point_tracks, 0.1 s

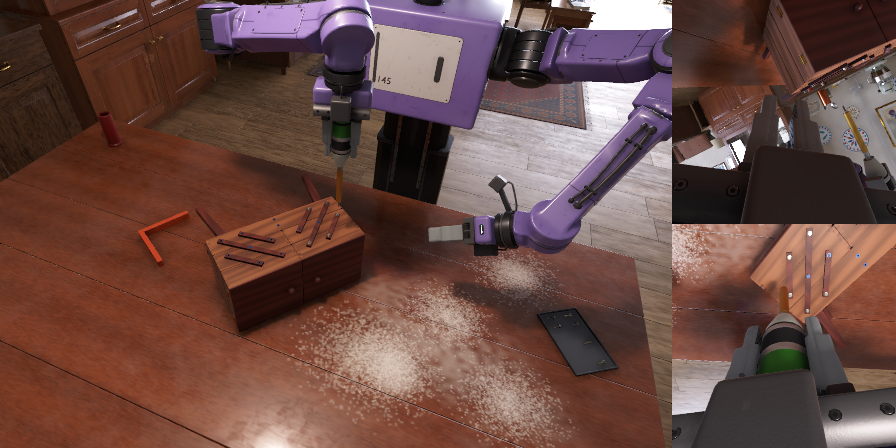R 9 -139 768, -3 73 69, -99 -10 7, 37. L 206 22 850, -77 8 63, -63 -7 -77, 14. Base. Camera 785, 3 -72 -69
0: (342.8, 84.2, 0.685)
1: (355.5, 148.2, 0.766)
2: (324.7, 145.4, 0.770)
10: (497.0, 229.7, 0.775)
11: (432.9, 233.6, 0.837)
12: (440.4, 234.5, 0.863)
base: (0.000, 0.000, 0.000)

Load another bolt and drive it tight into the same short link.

0: (325.3, 91.5, 0.689)
1: (337.0, 154.2, 0.770)
2: (311.6, 151.8, 0.773)
10: (522.0, 239.8, 0.768)
11: (459.0, 248.8, 0.842)
12: (467.0, 253.6, 0.860)
